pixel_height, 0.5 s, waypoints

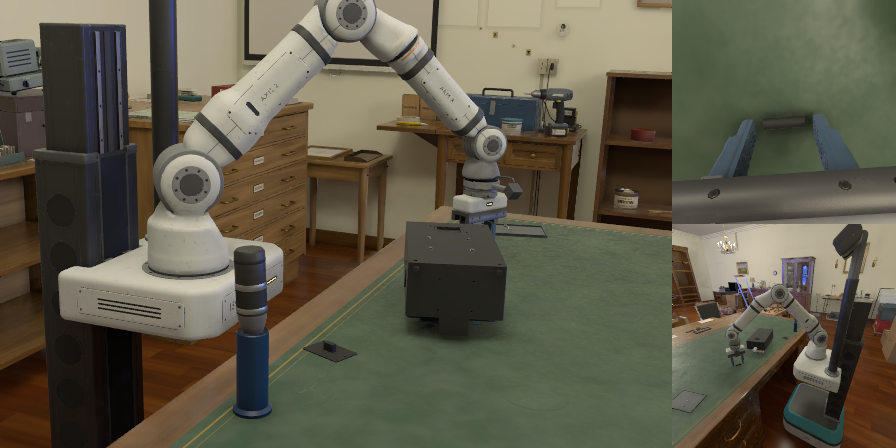R 293 438 1583, 0 100 0, -78 0 -62, 52. Base. Camera 461, 1 24 97, 100 -3 0

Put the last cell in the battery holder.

R475255019501500501474 B500500500
